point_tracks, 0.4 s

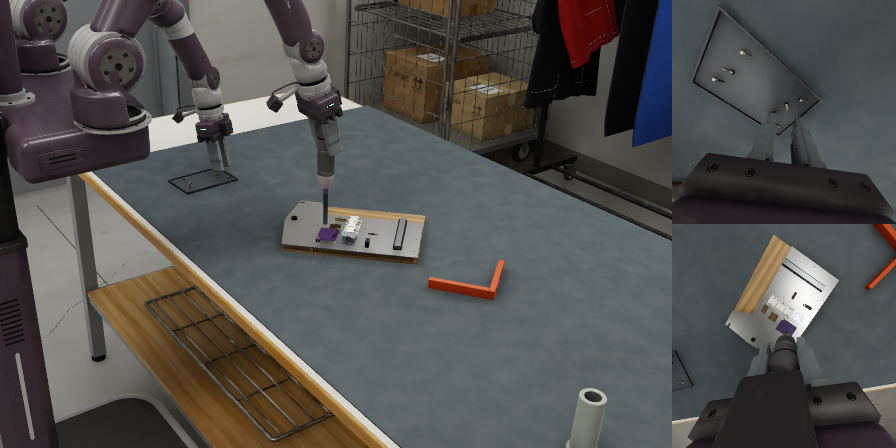R -16 -163 1684, 20 80 56, 55 38 -74, 36. L -294 -153 2081, 13 91 39, 36 -41 84, 24. Base. Camera 845, 2 -89 -45
0: (314.7, 92.2, 1.616)
1: (320.1, 139.8, 1.704)
2: (334.9, 148.2, 1.663)
10: (211.0, 117.9, 2.035)
11: (224.0, 160.1, 2.100)
12: (215.9, 166.0, 2.063)
base: (0.000, 0.000, 0.000)

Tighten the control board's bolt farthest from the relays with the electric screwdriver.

0: (307.9, 100.0, 1.608)
1: (314.4, 148.5, 1.693)
2: (326.3, 155.6, 1.658)
10: (211.0, 117.9, 2.035)
11: (224.0, 160.1, 2.100)
12: (215.9, 166.1, 2.063)
